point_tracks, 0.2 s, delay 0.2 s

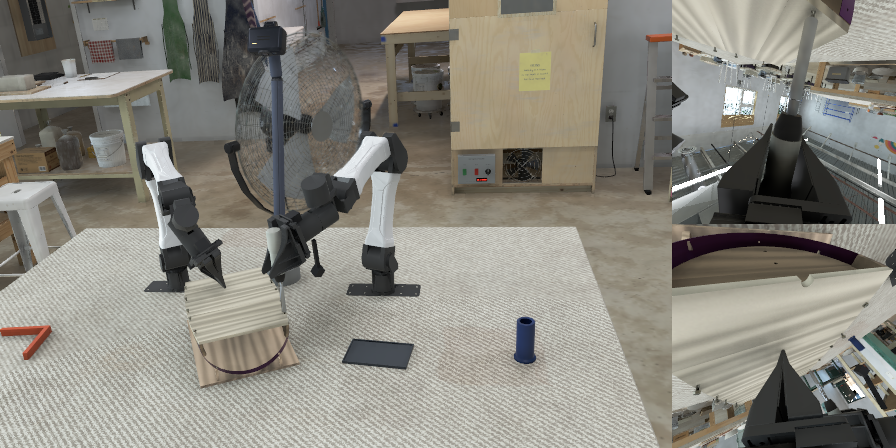R -280 149 1634, 60 80 -2, 75 -55 37, 0. L -144 105 1447, -76 52 -39, 58 26 -77, 29. Camera 852, -8 -92 -37
0: (192.7, 244.6, 1.637)
1: (218.5, 285.7, 1.631)
2: (225.0, 280.9, 1.638)
10: (311.5, 241.6, 1.494)
11: (275.0, 274.6, 1.428)
12: (263.6, 267.4, 1.466)

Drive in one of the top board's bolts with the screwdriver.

0: (192.6, 244.6, 1.637)
1: (218.4, 285.7, 1.631)
2: (224.9, 280.9, 1.638)
10: (311.4, 241.6, 1.494)
11: (273.8, 273.8, 1.432)
12: (264.7, 268.0, 1.462)
